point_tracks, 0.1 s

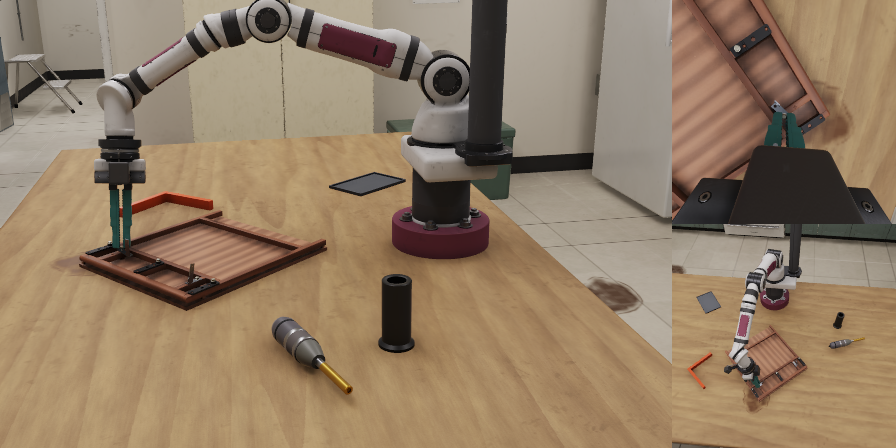R -363 29 1345, -1 99 10, -98 1 -19, 5. Camera 1254, -2 -95 -33
0: (119.4, 168.9, 1.332)
1: (128.2, 239.7, 1.347)
2: (112.9, 239.9, 1.342)

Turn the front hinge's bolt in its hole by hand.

0: (120.7, 176.6, 1.334)
1: (128.0, 247.2, 1.349)
2: (115.9, 247.5, 1.345)
